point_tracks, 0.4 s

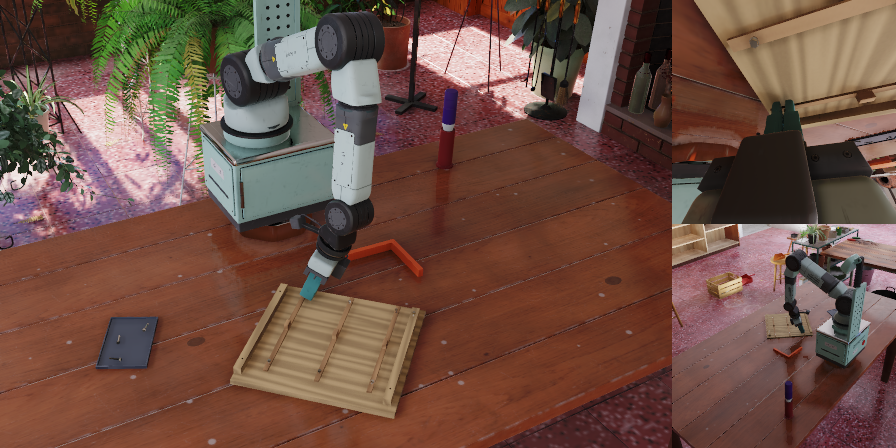R -56 139 1715, -37 71 60, -33 50 -80, 6. Camera 1068, 2 -84 -54
0: (329.1, 249.8, 1.643)
1: (310.4, 286.2, 1.726)
2: (306.0, 293.2, 1.705)

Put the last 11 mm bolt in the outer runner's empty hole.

0: (329.7, 249.2, 1.644)
1: (309.9, 286.6, 1.723)
2: (306.7, 292.0, 1.707)
